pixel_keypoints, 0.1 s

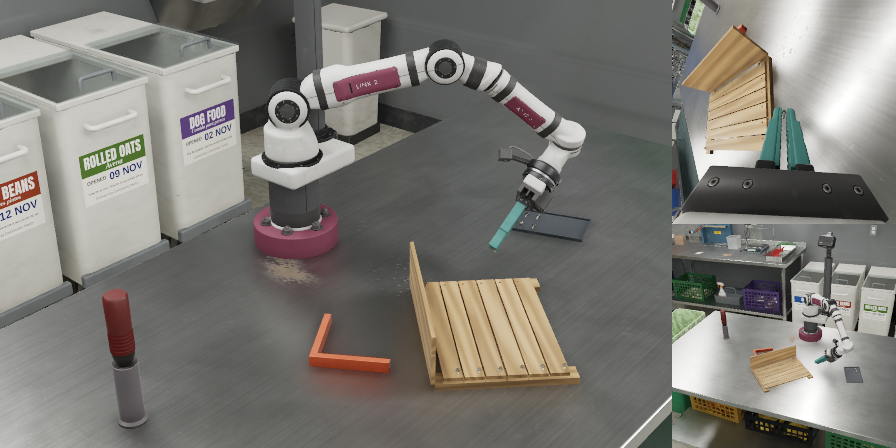R 299 36 1885, -58 81 -10, 12 21 97, 6. Camera 952, -3 -89 -45

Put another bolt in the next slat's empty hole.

R690457495652530494650532492
